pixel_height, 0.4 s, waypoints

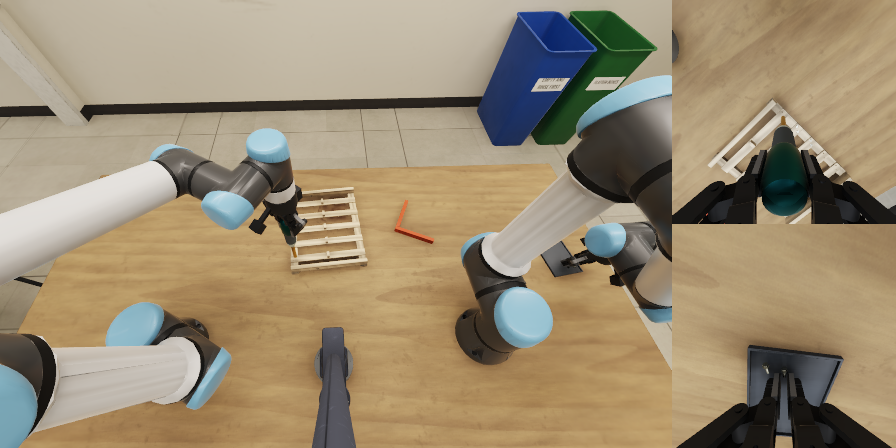R 736 820 381, -7 98 19, -95 -1 -32, 7. L -129 651 405, -1 100 0, -79 -1 61, 37. Camera 850, 0 85 53, 100 0 0

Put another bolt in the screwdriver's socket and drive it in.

R570260030500500500501 L287226196500500500491
